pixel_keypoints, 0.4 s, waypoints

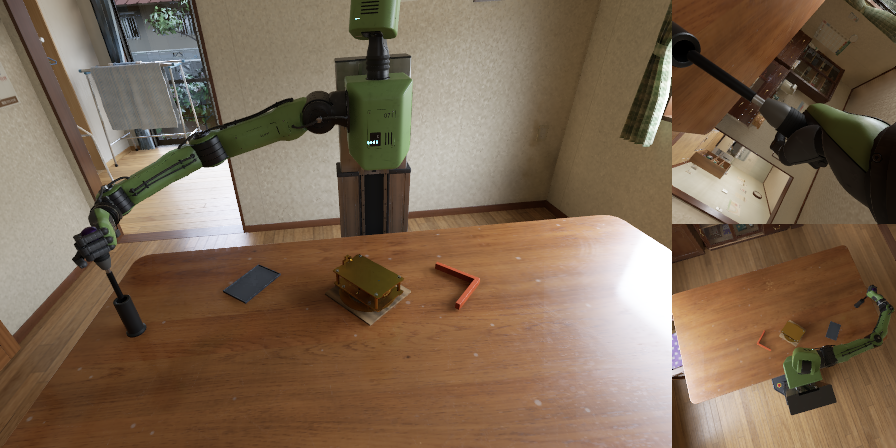R -568 75 742, -44 51 -74, 90 22 -39, 0, tips 35 64 103, 20 37 68, 6 36 67, -9 33 61. Base. Camera 1440, -6 -86 -51

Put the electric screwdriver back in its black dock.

R285515507232558511237562510t499502499i500509489m499511493r499510491 B500500500
